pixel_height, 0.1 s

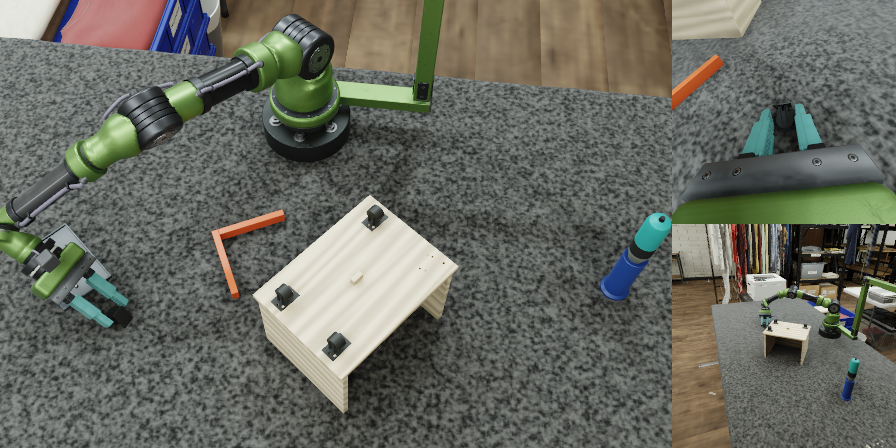R -384 1087 511, 72 57 -39, -47 -1 -88, 32. Camera 1108, -1 85 53, 100 1 0

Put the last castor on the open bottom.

R112310018
